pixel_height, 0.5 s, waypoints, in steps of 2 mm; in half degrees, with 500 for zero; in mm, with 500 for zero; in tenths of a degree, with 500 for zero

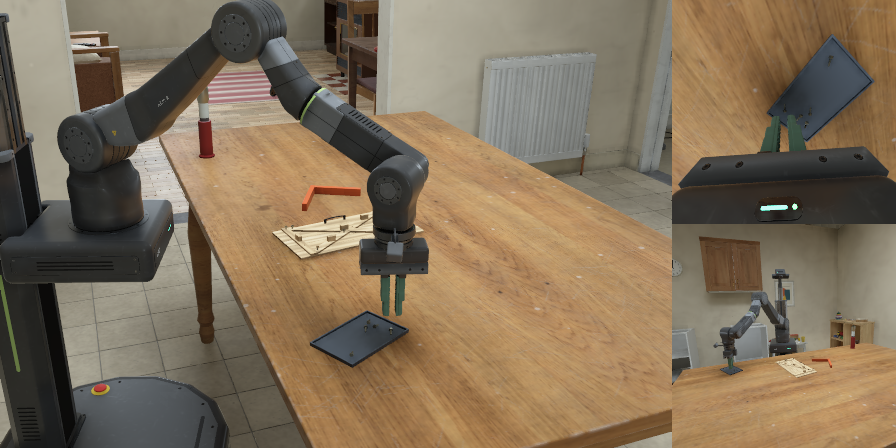R 98 612 1073, 1 100 -1, -100 1 -3, 10. Base. Camera 1420, 0 39 92, 100 0 0

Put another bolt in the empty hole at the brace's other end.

R389324387500506500500 B500500500
